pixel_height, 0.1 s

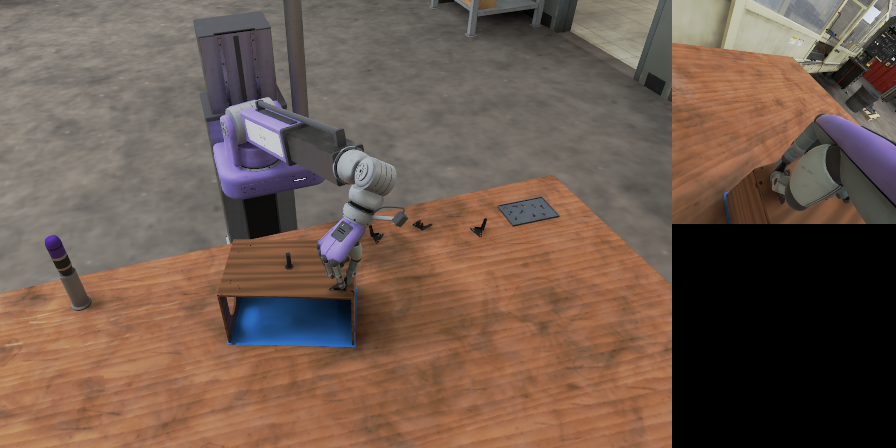R -6 839 819, 5 100 -6, -78 0 -63, 0, tips 16 40 121, 17 56 121, 7 32 70, -8 28 64, -17 31 56. Base. Camera 1031, -2 64 77, 100 3 0

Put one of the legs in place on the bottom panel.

R344281189500502500500t501511495i501490497m500500500r500500499l500500501 B500500500
